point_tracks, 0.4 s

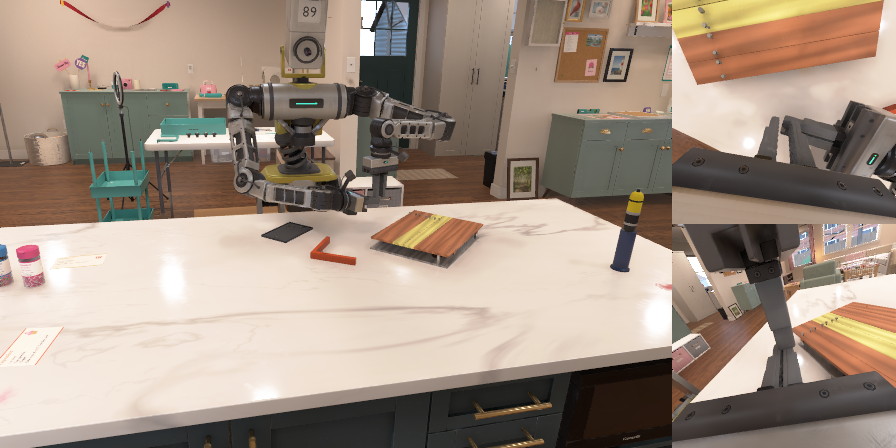R 126 -77 1572, 80 -3 60, 58 29 -76, 2. L 138 -99 1565, -2 94 34, -82 18 -55, 15. Base. Camera 559, 2 -94 -34
0: (344.5, 199.2, 1.500)
1: (371.7, 198.3, 1.580)
2: (376.0, 200.0, 1.563)
10: (379.9, 155.5, 1.525)
11: (373.8, 193.1, 1.556)
12: (382.1, 191.5, 1.575)
base: (0.000, 0.000, 0.000)

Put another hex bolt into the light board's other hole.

0: (344.5, 199.0, 1.500)
1: (371.9, 198.2, 1.579)
2: (375.9, 199.7, 1.564)
10: (379.7, 155.9, 1.525)
11: (373.9, 193.4, 1.557)
12: (381.7, 192.0, 1.575)
